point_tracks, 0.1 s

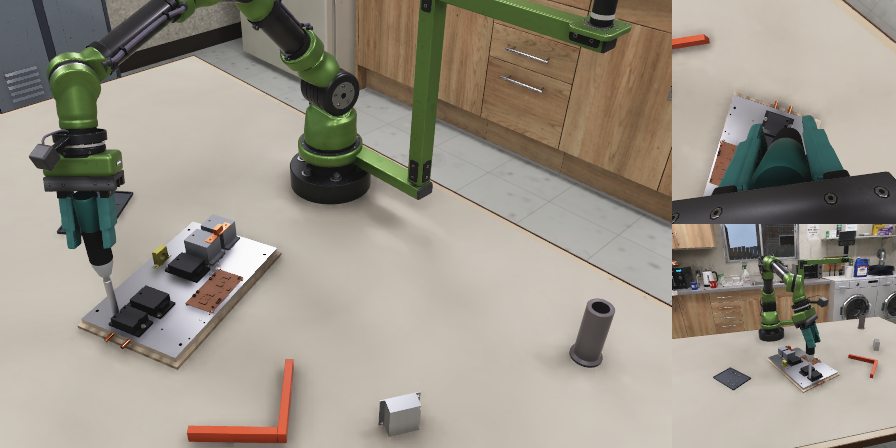R -346 20 935, 1 96 27, -100 1 -2, 38. Camera 757, 0 -81 -59
0: (81.1, 153.1, 0.903)
1: (111.4, 236.7, 0.936)
2: (69.8, 237.3, 0.934)

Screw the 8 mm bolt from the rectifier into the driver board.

0: (81.3, 153.7, 0.903)
1: (98.4, 237.5, 0.936)
2: (83.1, 237.7, 0.936)
